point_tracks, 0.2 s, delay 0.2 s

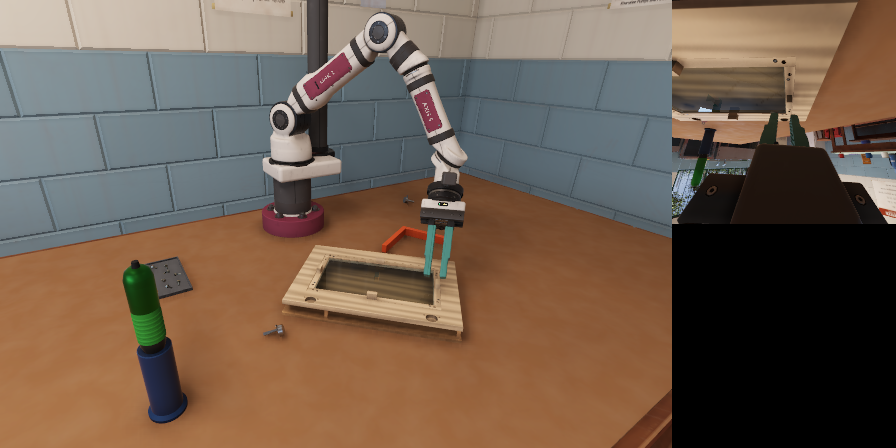R 185 87 691, -21 92 -33, 95 10 -31, 17. Camera 426, 2 -91 -40
0: (441.6, 211.0, 0.731)
1: (424.3, 268.4, 0.696)
2: (444.7, 271.2, 0.685)

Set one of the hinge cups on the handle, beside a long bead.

0: (439.4, 208.8, 0.697)
1: (406.8, 265.7, 0.689)
2: (433.6, 271.5, 0.650)
